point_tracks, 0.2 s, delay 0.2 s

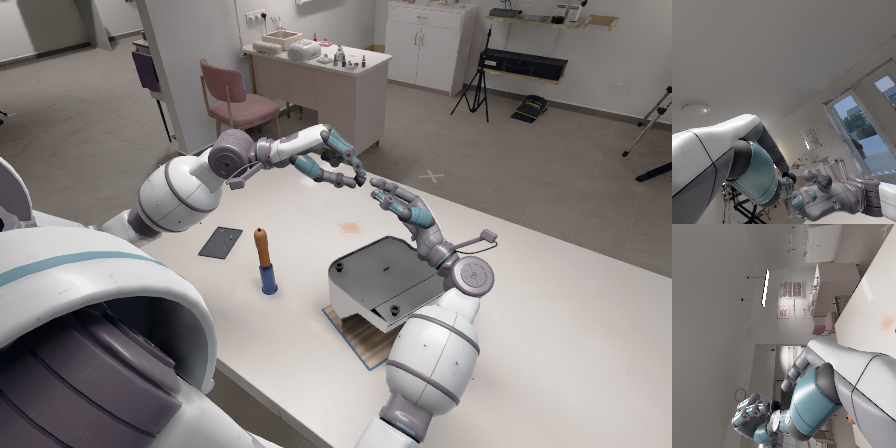R 88 -69 801, -83 -49 -25, 2 -48 88, 20, tips 21 30 153, 23 86 155, 9 54 93. L 35 -99 785, 82 51 26, -57 70 43, 0, tips 21 -43 153, 24 -71 155, 9 -55 81. Base. Camera 884, -1 -78 -63
0: (423.1, 218.5, 0.831)
1: (378.6, 193.5, 0.783)
2: (377.2, 185.6, 0.818)
3: (0.021, 0.030, 0.153)
4: (0.023, 0.086, 0.155)
5: (0.009, 0.054, 0.093)
10: (302.2, 140.1, 0.755)
11: (349.5, 177.4, 0.790)
12: (355.3, 170.0, 0.781)
13: (0.021, -0.043, 0.153)
14: (0.024, -0.071, 0.155)
15: (0.009, -0.055, 0.081)
base: (0.000, 0.000, 0.000)

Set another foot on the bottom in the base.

0: (422.3, 218.5, 0.831)
1: (377.7, 193.5, 0.783)
2: (376.3, 185.5, 0.818)
4: (0.022, 0.086, 0.155)
10: (303.0, 139.2, 0.754)
11: (350.7, 176.1, 0.789)
12: (356.5, 168.5, 0.780)
13: (0.022, -0.049, 0.152)
14: (0.025, -0.065, 0.153)
15: (0.009, -0.055, 0.080)
